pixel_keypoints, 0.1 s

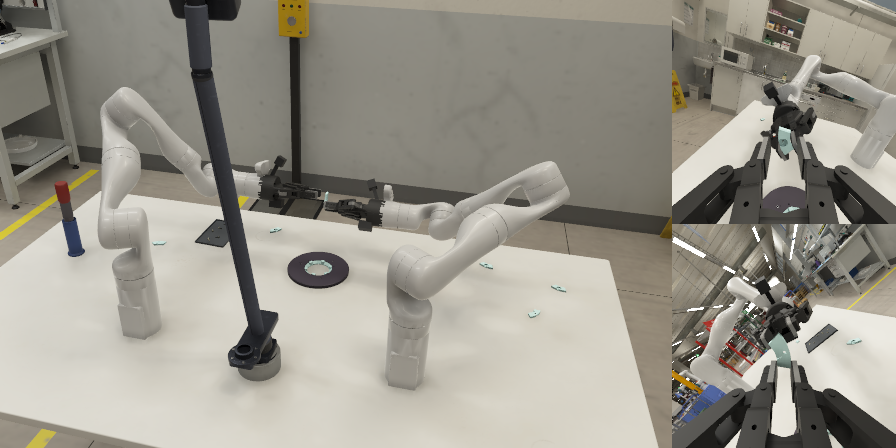R -8 -48 1734, -97 -13 20, 16 28 95, 15. L -72 -88 1750, 97 14 -20, -23 21 -95, 30. Camera 991, 2 -87 -49

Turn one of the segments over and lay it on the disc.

R538482500495472502497475498 L437446499474455502478452497
